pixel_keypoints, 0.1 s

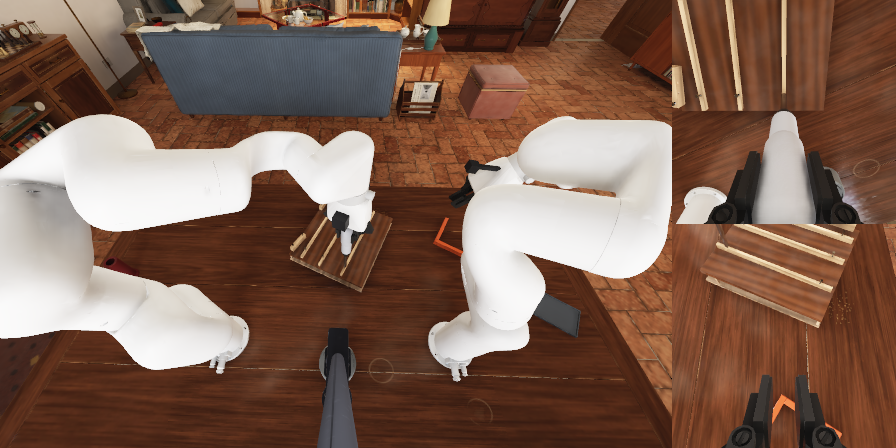R 370 -76 733, -64 44 63, 3 -81 59, 17. L 30 21 650, 0 59 81, 90 36 -26, 34. Camera 799, 0 -59 -81

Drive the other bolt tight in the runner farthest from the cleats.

R665427500 L512468505514514511506510497
